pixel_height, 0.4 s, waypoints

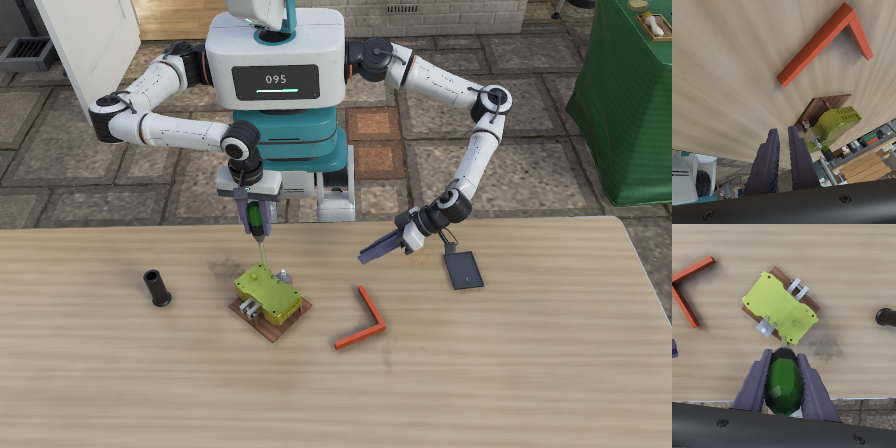R -201 936 828, 0 100 1, -99 -1 16, 32. L 45 1072 851, -77 64 -3, -22 -31 -93, 13. Base. Camera 1173, -2 75 67, 100 3 0

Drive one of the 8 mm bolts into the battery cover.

R256231223500500500468 L402259081478527461500 B500500500
